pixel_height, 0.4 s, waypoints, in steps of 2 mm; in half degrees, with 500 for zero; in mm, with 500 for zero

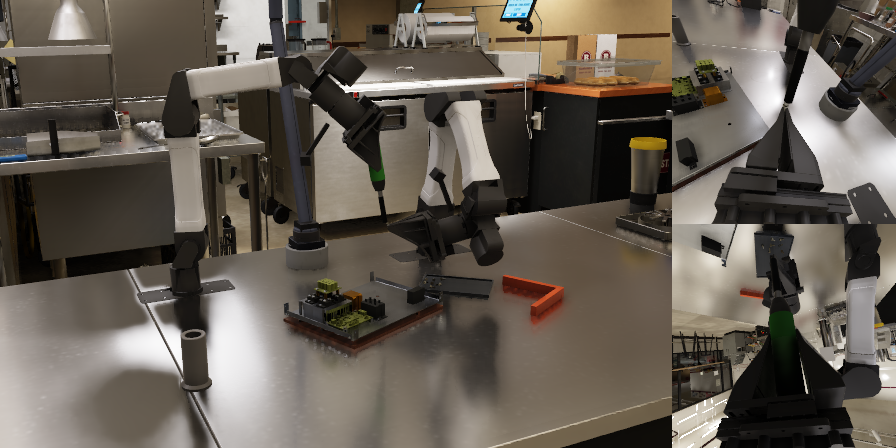R 76 283 1486, 74 67 2, -3 0 100, 30. L 113 416 1486, -96 25 -11, -11 0 99, 1. Camera 1307, 0 26 96, 100 2 0

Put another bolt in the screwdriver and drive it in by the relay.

R375164512500502499490 L392226445499500500499
